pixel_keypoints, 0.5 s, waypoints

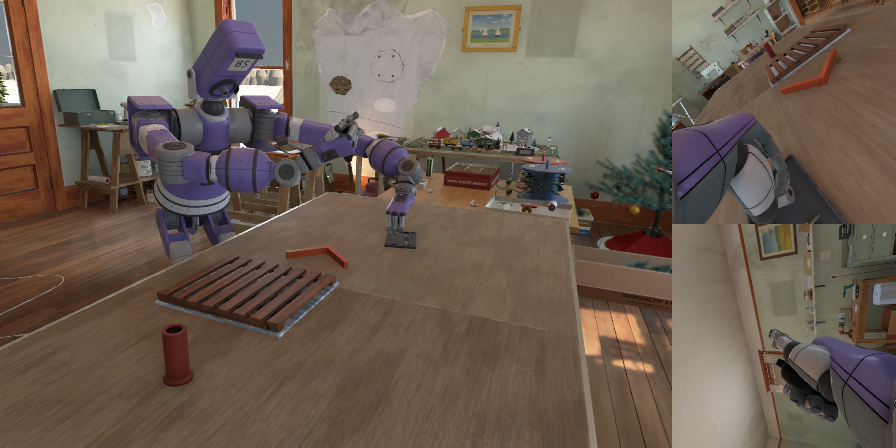R 44 -275 1207, 44 -81 39, 83 21 -51, 0, tips 68 94 79, 21 35 77, 5 30 66, -11 31 66. L 175 39 1443, -6 98 20, 39 -16 91, 0, tips 18 -40 106, 19 -52 108, 6 -45 64, -10 -43 56. Base. Camera 1237, 2 -96 -29

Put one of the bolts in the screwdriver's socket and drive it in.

R495391500513339500519340500t496502500i500500496m500502495r500500498 L558460501556516503554518497t502484490i503515490m500500499r500501500 B500500500
